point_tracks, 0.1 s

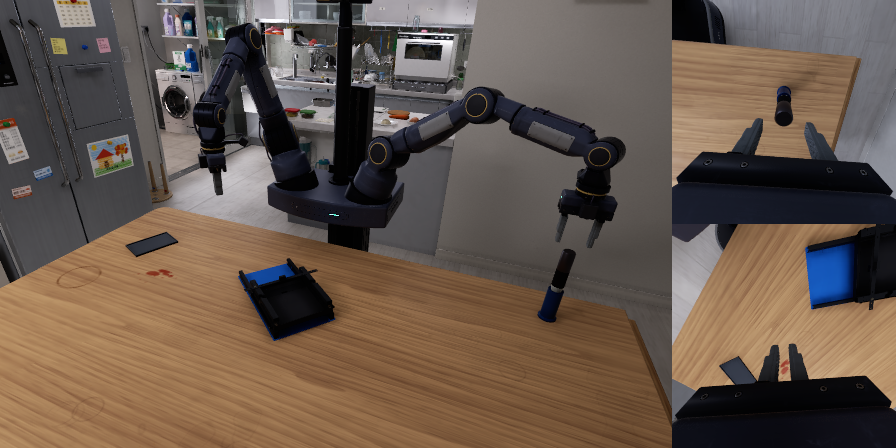R -358 -104 1193, -2 89 45, 40 42 -81, 13. L 601 39 988, -3 89 46, 93 20 -32, 60. Base. Camera 723, 3 -89 -46
0: (212.9, 150.3, 1.138)
1: (216.8, 186.9, 1.206)
2: (218.4, 190.7, 1.179)
10: (588.6, 194.6, 0.933)
11: (591.1, 241.8, 0.975)
12: (555.7, 235.2, 1.001)
base: (0.000, 0.000, 0.000)

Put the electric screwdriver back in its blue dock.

done
